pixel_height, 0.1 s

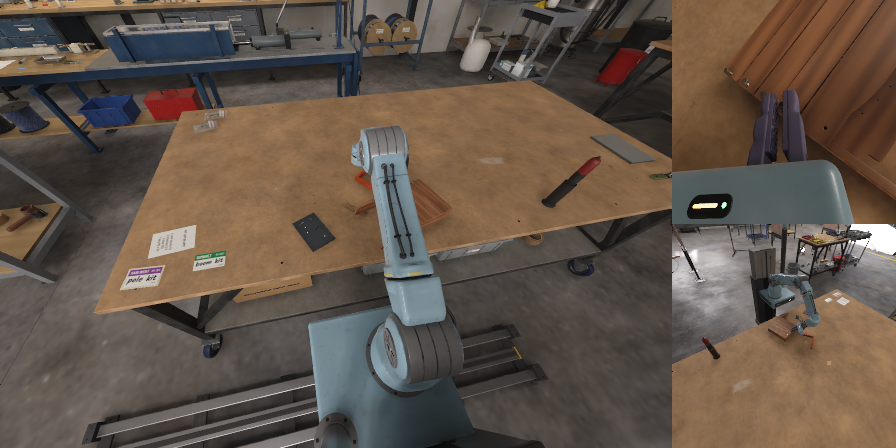R 261 598 659, 83 47 -28, -32 0 -95, 6. Base. Camera 674, 0 79 61, 100 0 0

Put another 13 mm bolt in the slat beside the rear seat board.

R401182075496500488494 B500500500
